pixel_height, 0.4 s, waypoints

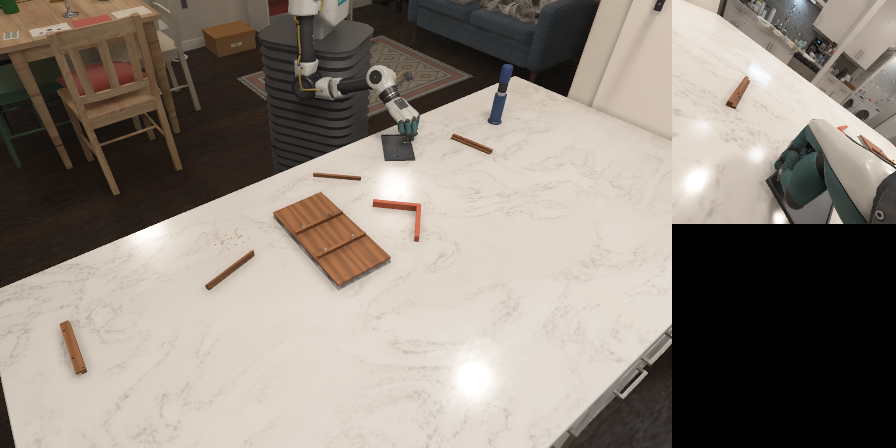R 242 821 1330, 20 96 -17, 53 -25 -81, 0, tips 21 43 81, 18 43 123, 7 43 74, -10 40 66, -22 39 59. Base. Camera 832, -1 67 74, 100 1 0

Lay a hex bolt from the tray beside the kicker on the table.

R395137008500499502500t500500500i501495497m500500500r500500500l501501500 B501500500
